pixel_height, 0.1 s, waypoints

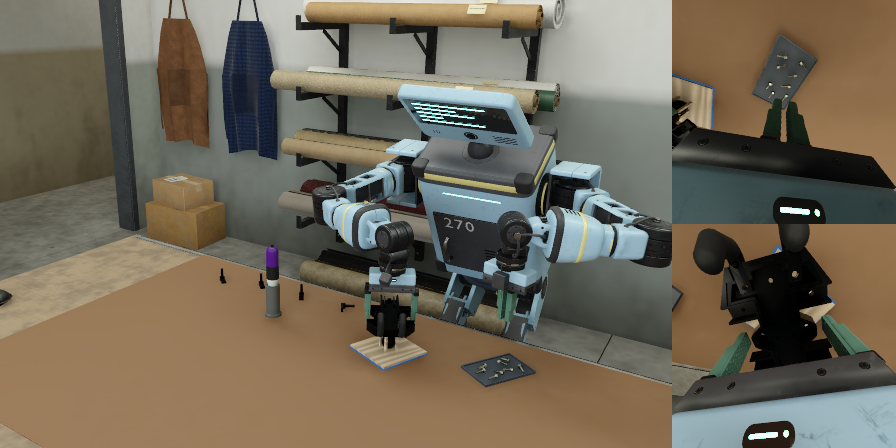R 146 727 1480, 0 100 1, -100 0 5, 100. L 402 671 1384, 0 100 1, 68 0 -74, 9. Base. Camera 822, 0 31 95, 100 -2 0

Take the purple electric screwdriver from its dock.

R388297142500500500500 L496342089499521500501 B500500500
